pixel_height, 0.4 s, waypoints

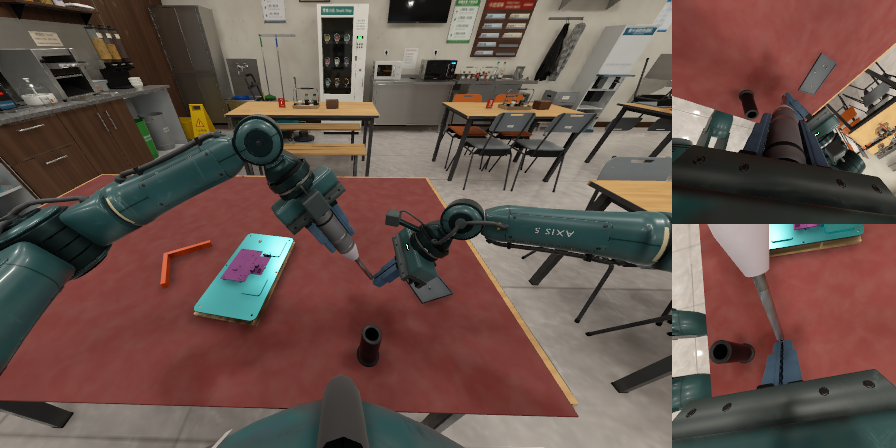R 95 396 312, -57 82 4, 4 -2 100, 2. L 5 275 314, 53 85 -2, 74 -46 49, 36. Base. Camera 517, 0 61 79, 100 0 0

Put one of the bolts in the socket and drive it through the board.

R378277125501500508499 L338236243500500500464 B500500500
